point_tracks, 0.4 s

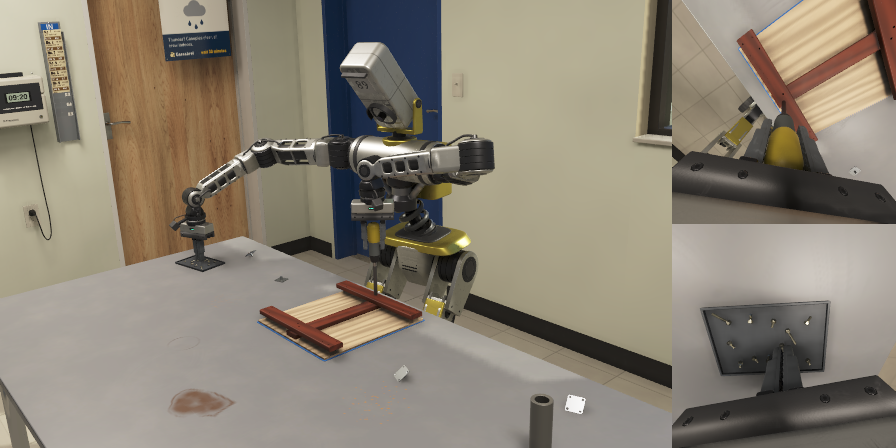R -460 112 2347, 5 96 28, -86 -10 51, 2. L 102 55 1863, 5 96 28, -99 1 13, 34. Base. Camera 1529, -5 -96 -29
0: (195.2, 222.2, 2.313)
1: (201.5, 256.6, 2.341)
2: (196.6, 255.8, 2.353)
10: (371.5, 200.2, 1.829)
11: (362.9, 243.5, 1.867)
12: (383.1, 243.3, 1.860)
base: (0.000, 0.000, 0.000)

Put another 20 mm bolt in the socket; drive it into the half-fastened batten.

0: (195.1, 222.5, 2.313)
1: (201.2, 256.9, 2.342)
2: (196.8, 256.1, 2.352)
10: (371.4, 201.7, 1.831)
11: (364.7, 245.0, 1.867)
12: (381.2, 244.9, 1.861)
